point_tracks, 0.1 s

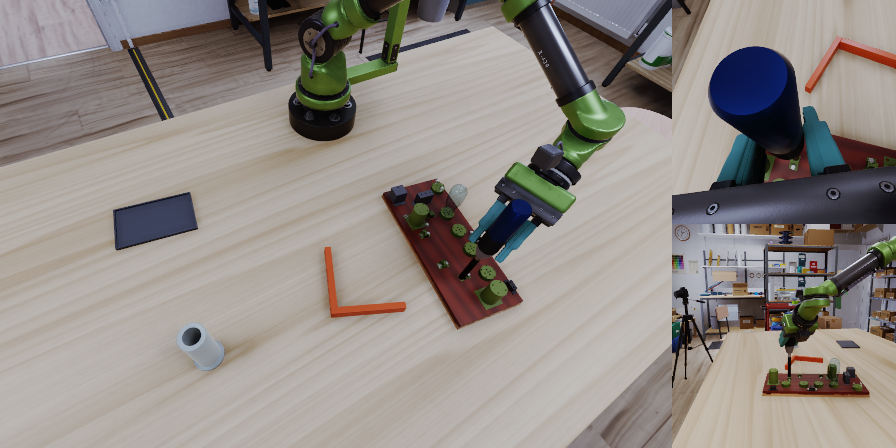R 237 33 534, -58 79 21, -71 -61 36, 36. Camera 588, 7 -56 -83
0: (542.3, 181.2, 0.509)
1: (504.0, 256.0, 0.524)
2: (472.5, 233.0, 0.544)

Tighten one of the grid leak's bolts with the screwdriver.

0: (541.2, 182.2, 0.511)
1: (493.1, 249.3, 0.533)
2: (481.5, 240.8, 0.540)
